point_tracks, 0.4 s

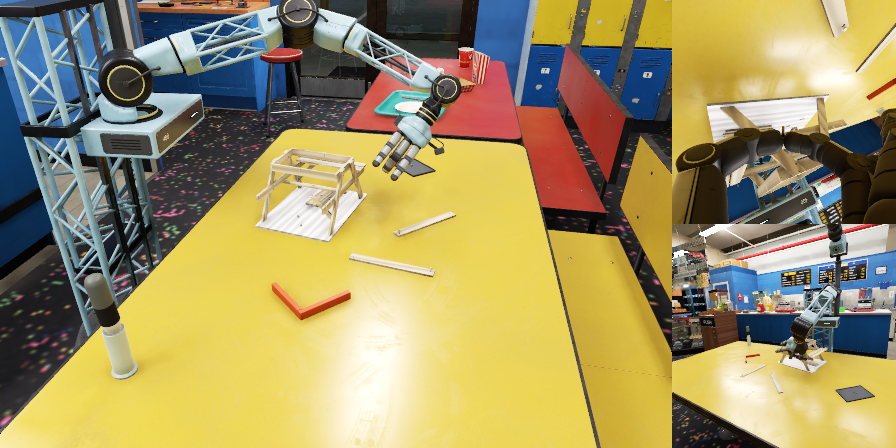R 141 -153 1489, -60 79 13, -9 10 -99, 0, tips 0 -13 158, 30 113 166, 0 10 160, -30 113 166. Base. Camera 729, -1 -87 -49
0: (409.9, 135.8, 1.473)
1: (384.1, 169.7, 1.498)
2: (384.1, 169.7, 1.479)
3: (0.000, -0.013, 0.158)
4: (0.030, 0.113, 0.166)
5: (0.000, 0.010, 0.160)
6: (-0.030, 0.113, 0.166)
base: (0.000, 0.000, 0.000)

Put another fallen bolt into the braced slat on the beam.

0: (401.2, 130.7, 1.528)
1: (374.6, 159.6, 1.508)
2: (378.0, 159.2, 1.490)
3: (0.000, -0.012, 0.157)
4: (0.030, 0.111, 0.168)
5: (0.000, 0.007, 0.158)
6: (-0.030, 0.111, 0.168)
